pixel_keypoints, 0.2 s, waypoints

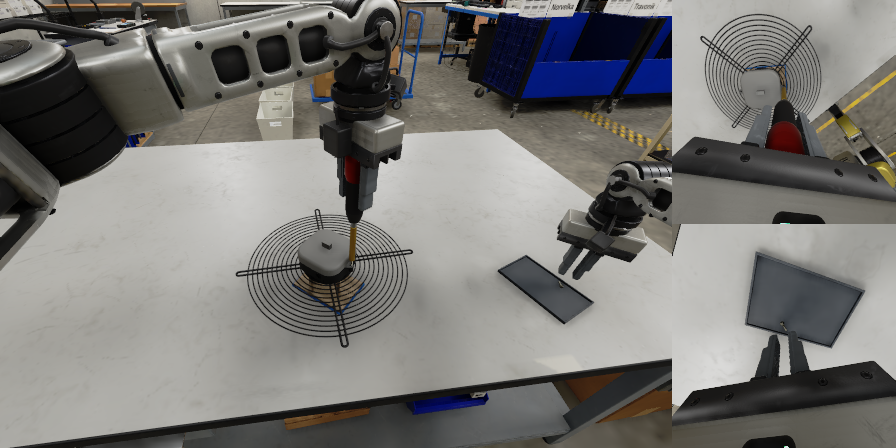R 476 93 590, 0 77 64, -85 -34 41, 14. L 29 -44 434, 0 77 64, 60 51 -61, 35. Base. Head 0 40. Camera 1255, 0 -77 -64

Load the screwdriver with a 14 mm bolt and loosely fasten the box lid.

R767499499 L522335504529466511509446496 B500500500 E499500
